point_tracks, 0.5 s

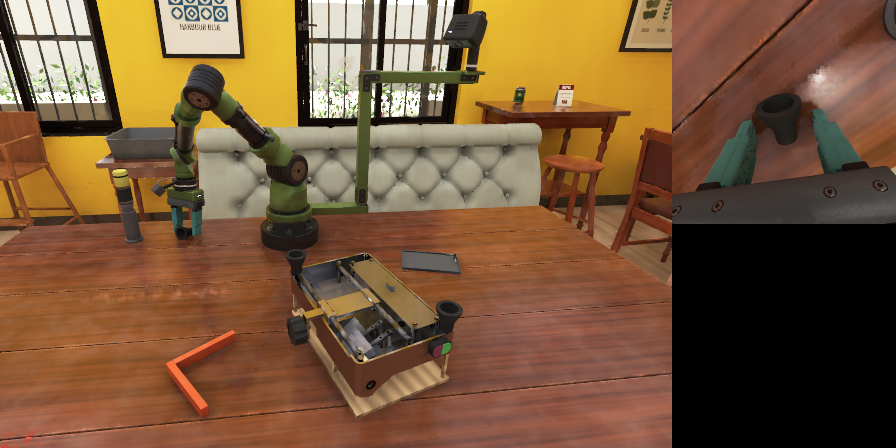R -440 15 1190, -5 96 29, -93 -16 34, 58. Camera 535, 1 -91 -42
0: (184.4, 188.3, 1.155)
1: (197.1, 230.1, 1.177)
2: (176.2, 225.8, 1.204)

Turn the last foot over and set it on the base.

0: (170.1, 194.1, 1.106)
1: (191.8, 232.7, 1.156)
2: (170.1, 228.6, 1.181)
